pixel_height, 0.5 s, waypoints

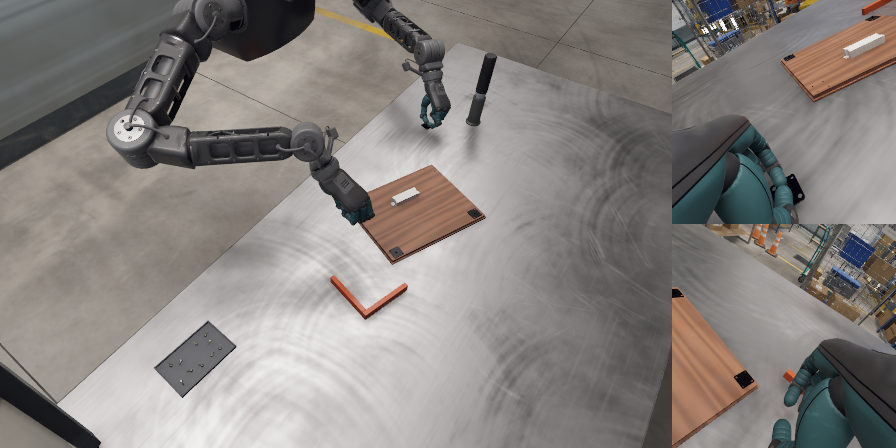R 41 832 727, 4 100 5, 80 0 -61, 7, tips 18 31 107, 18 63 108, 6 44 74, -10 40 66. L 293 942 1209, -17 98 -10, -52 0 85, 0, tips 19 -40 106, 19 -55 107, 6 -45 63, -11 -43 56. Base. Camera 962, 0 76 65, 100 0 0

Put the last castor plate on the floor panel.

R344208150498489503499t500500500i500500500m500500500r500500500 L427138021500554501501t500495497i501506497m500501501r500500500 B500500500
